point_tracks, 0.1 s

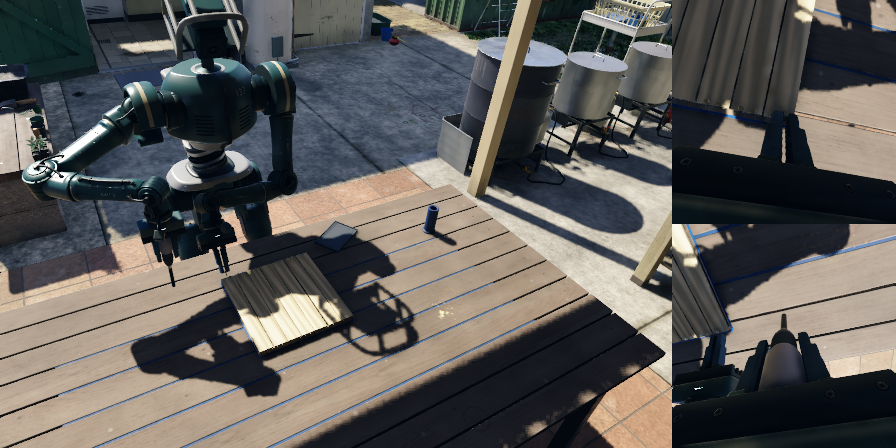R -462 84 1336, -5 79 61, -87 26 -42, 34. L -345 137 1506, 21 96 17, -87 26 -42, 6. Base. Camera 1104, 6 -79 -61
0: (159.0, 218.9, 1.263)
1: (176.2, 251.0, 1.347)
2: (156.2, 256.7, 1.325)
10: (213.5, 230.1, 1.486)
11: (219.1, 268.7, 1.500)
12: (227.2, 266.2, 1.511)
base: (0.000, 0.000, 0.000)

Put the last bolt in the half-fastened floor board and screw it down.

0: (143.7, 223.0, 1.243)
1: (160.0, 256.0, 1.324)
2: (143.2, 260.7, 1.306)
10: (213.2, 231.0, 1.485)
11: (219.5, 269.3, 1.501)
12: (225.8, 267.4, 1.509)
